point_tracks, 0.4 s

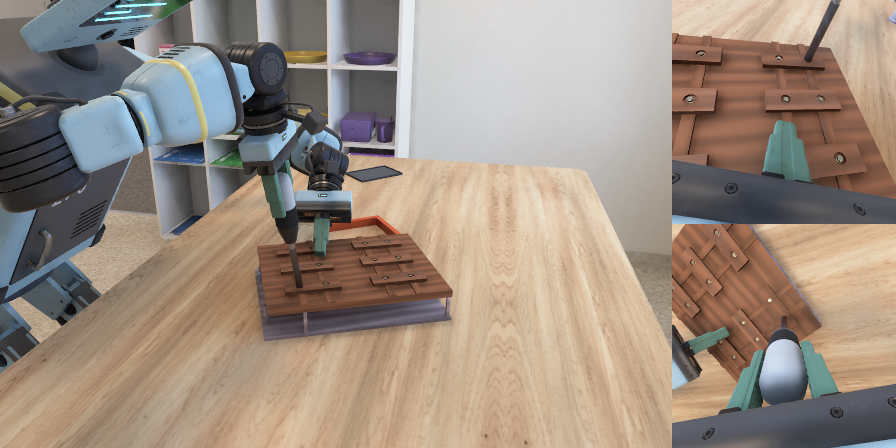R -82 -33 886, 15 87 47, -25 49 -83, 36. L -30 47 1082, -5 84 -55, -100 -1 8, 0. Base. Camera 1286, -1 -93 -38
0: (265.8, 128.0, 0.830)
1: (287.6, 193.6, 0.910)
2: (275.8, 210.4, 0.863)
10: (323.1, 196.1, 1.148)
11: (313.8, 247.8, 1.083)
12: (324.4, 248.0, 1.081)
base: (0.000, 0.000, 0.000)

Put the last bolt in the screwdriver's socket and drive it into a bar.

0: (270.2, 132.1, 0.814)
1: (286.7, 203.5, 0.881)
2: (282.1, 210.0, 0.864)
10: (322.5, 208.3, 1.152)
11: (312.9, 262.3, 1.094)
12: (323.4, 262.7, 1.093)
